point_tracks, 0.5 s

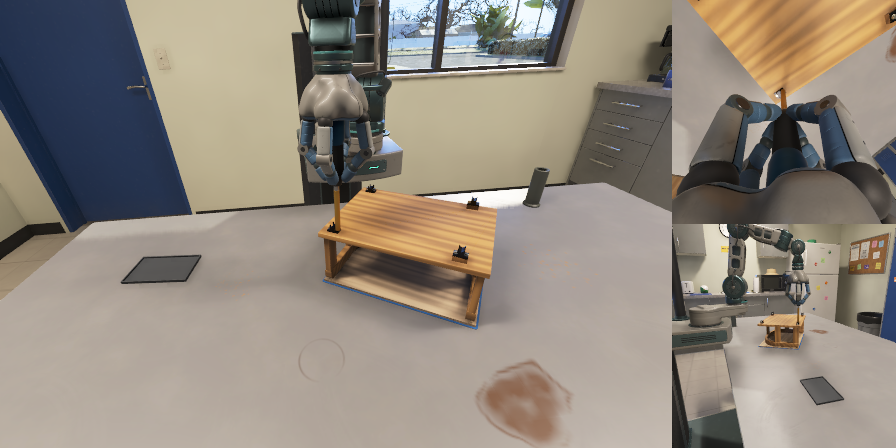R 0 -90 537, 2 88 48, -30 46 -83, 16, tips 0 -18 154, 17 0 155, 0 18 155, -17 0 155. Base. Camera 448, -4 -86 -51
0: (333.1, 99.4, 0.480)
1: (337.9, 168.8, 0.553)
2: (331.7, 175.5, 0.522)
3: (0.000, -0.018, 0.154)
4: (0.017, 0.000, 0.155)
5: (0.000, 0.018, 0.155)
6: (-0.017, 0.000, 0.155)
base: (0.000, 0.000, 0.000)

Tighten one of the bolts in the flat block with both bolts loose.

0: (333.0, 98.3, 0.479)
1: (336.7, 169.3, 0.545)
2: (333.1, 173.1, 0.528)
3: (0.001, 0.002, 0.142)
4: (-0.014, -0.003, 0.133)
5: (0.004, -0.014, 0.132)
6: (0.013, -0.003, 0.134)
